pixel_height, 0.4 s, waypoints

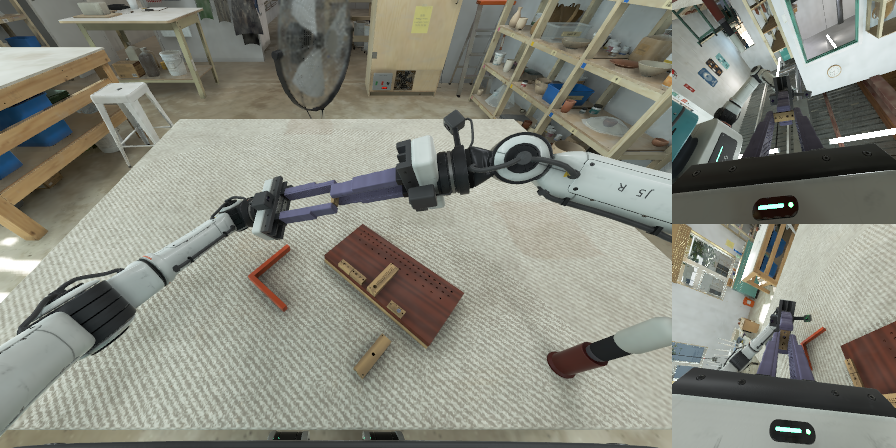R 10 286 330, -88 43 23, 47 85 22, 17. L -10 297 334, 87 -43 -23, 10 -31 95, 37. Base. Head 0 48. Camera 552, 0 74 67, 100 0 0

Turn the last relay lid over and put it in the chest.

R340193266500500500492 L330196255500500500517
